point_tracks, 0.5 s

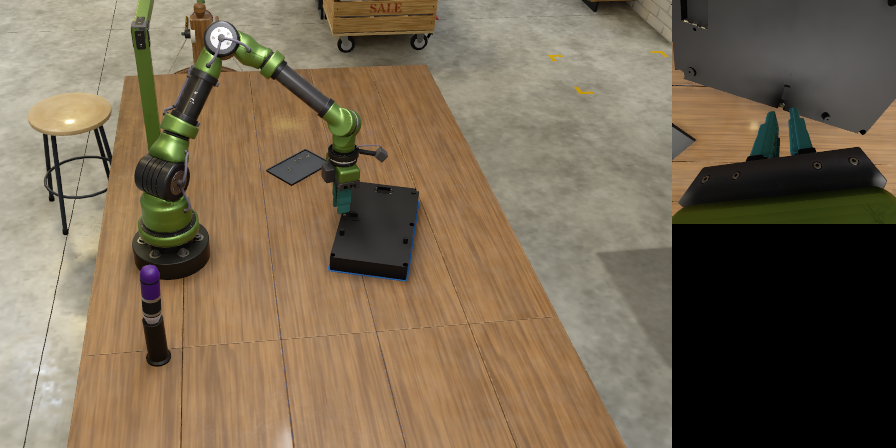R 12 -45 1809, -3 79 61, 34 58 -74, 18. Camera 1902, 3 -79 -61
0: (342.0, 160.3, 1.736)
1: (337.4, 199.0, 1.823)
2: (343.1, 208.2, 1.795)

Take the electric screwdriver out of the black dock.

0: (340.7, 156.3, 1.721)
1: (333.4, 190.8, 1.823)
2: (344.7, 209.7, 1.765)
